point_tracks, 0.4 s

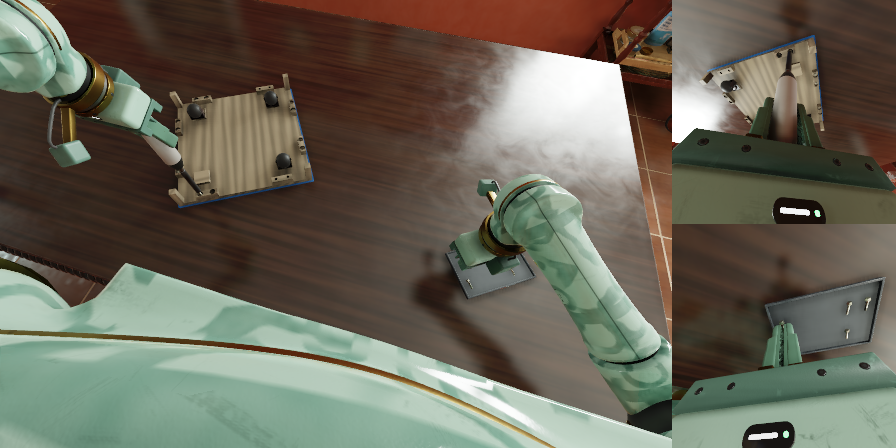R 250 74 552, 0 43 90, 96 -26 12, 3. L -293 -144 480, 9 15 98, -96 -26 13, 30. Base. Camera 1321, 0 -44 -90
0: (498.1, 237.2, 0.444)
1: (461.0, 263.4, 0.551)
2: (471.7, 260.2, 0.554)
10: (91.1, 93.0, 0.362)
11: (144.8, 132.4, 0.483)
12: (171.1, 139.0, 0.477)
base: (0.000, 0.000, 0.000)

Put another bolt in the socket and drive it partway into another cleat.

0: (498.3, 237.4, 0.444)
1: (460.3, 263.7, 0.551)
2: (472.4, 260.0, 0.554)
10: (92.6, 92.8, 0.364)
11: (153.5, 134.0, 0.483)
12: (164.0, 136.7, 0.481)
